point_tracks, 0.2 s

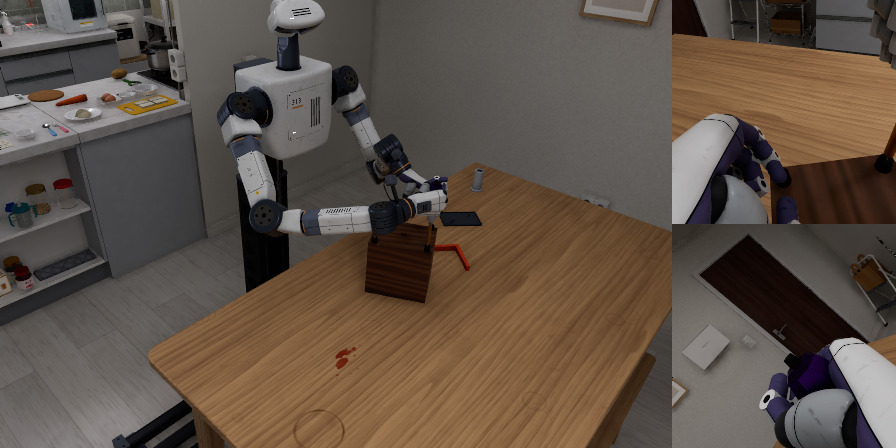R 293 -116 1503, 39 -52 76, 91 13 -38, 0, tips 35 65 102, 20 38 68, 5 36 68, -9 32 64, -21 30 63. L 256 -32 1628, -5 100 3, -100 -5 4, 4, tips 17 -33 106, 18 -61 108, 6 -44 74, -10 -40 66, -21 -39 59. Base. Camera 1065, 2 -85 -53
0: (428.0, 202.5, 1.412)
1: (435.4, 181.4, 1.507)
2: (442.5, 182.1, 1.499)
3: (0.035, 0.065, 0.102)
4: (0.020, 0.038, 0.068)
5: (0.005, 0.036, 0.068)
6: (-0.009, 0.032, 0.064)
7: (-0.021, 0.030, 0.063)
10: (420.8, 173.1, 1.624)
11: (414.8, 212.2, 1.628)
12: (422.7, 212.6, 1.627)
13: (0.017, -0.033, 0.106)
14: (0.018, -0.061, 0.108)
15: (0.006, -0.044, 0.074)
16: (-0.010, -0.040, 0.066)
17: (-0.021, -0.039, 0.059)
base: (0.000, 0.000, 0.000)

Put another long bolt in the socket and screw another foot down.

0: (427.6, 202.5, 1.412)
1: (435.1, 181.7, 1.508)
2: (442.1, 182.4, 1.500)
3: (0.034, 0.068, 0.100)
4: (0.022, 0.047, 0.057)
5: (0.005, 0.045, 0.058)
6: (-0.010, 0.043, 0.053)
7: (-0.022, 0.039, 0.047)
10: (420.7, 173.0, 1.624)
11: (414.6, 212.1, 1.628)
12: (422.7, 212.5, 1.627)
15: (0.006, -0.043, 0.074)
16: (-0.010, -0.040, 0.065)
17: (-0.021, -0.040, 0.059)
